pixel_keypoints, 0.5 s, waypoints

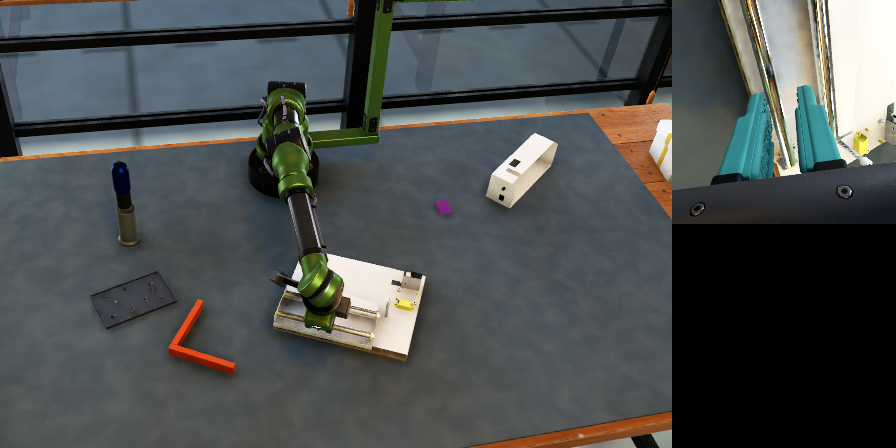R -15 175 1535, 6 35 93, 26 -91 32, 21. Camera 1243, 7 -73 -68

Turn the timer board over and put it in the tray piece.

R540482560527552542550511555
